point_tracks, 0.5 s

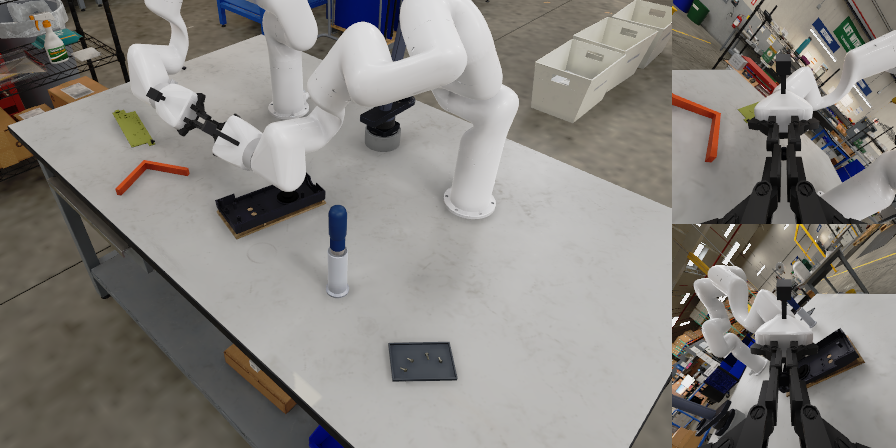R -323 -249 1280, 72 46 -52, -49 87 9, 12. L -285 -225 1253, -72 -46 52, 49 -86 -9, 5. Camera 818, 0 -75 -66
0: (173.9, 103.3, 1.343)
1: (204.6, 114.3, 1.278)
2: (198.5, 125.8, 1.281)
10: (246.4, 147.5, 1.191)
11: (217.2, 123.2, 1.252)
12: (212.1, 132.6, 1.254)

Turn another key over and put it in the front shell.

0: (173.9, 103.1, 1.342)
1: (205.6, 112.4, 1.278)
2: (197.5, 127.7, 1.281)
10: (246.4, 147.5, 1.191)
11: (216.6, 124.2, 1.252)
12: (212.6, 131.6, 1.254)
